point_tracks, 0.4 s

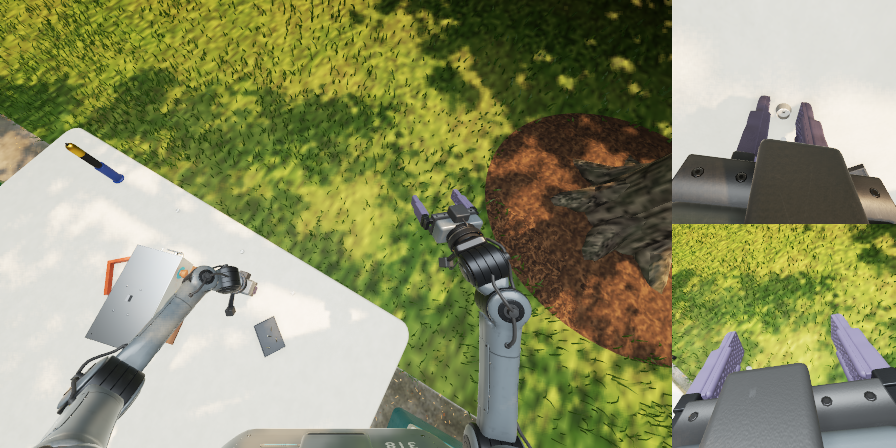R 249 -62 639, -15 -68 72, 99 -15 6, 94. L -325 243 962, 0 37 93, 96 26 -10, 30. Base. Head 0 69. Camera 1757, 0 -36 -93
0: (458.7, 231.9, 0.553)
1: (412.5, 201.6, 0.636)
2: (456.4, 194.8, 0.643)
10: (237.0, 283.1, 0.850)
11: (254.6, 289.7, 0.959)
12: (242.3, 285.9, 0.964)
base: (0.000, 0.000, 0.000)
head: (0.001, 1.200)

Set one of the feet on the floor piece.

0: (458.7, 231.8, 0.553)
1: (412.5, 201.6, 0.636)
2: (456.4, 194.8, 0.643)
10: (237.1, 283.0, 0.850)
11: (252.0, 288.8, 0.960)
12: (244.9, 286.6, 0.963)
head: (0.000, 1.200)
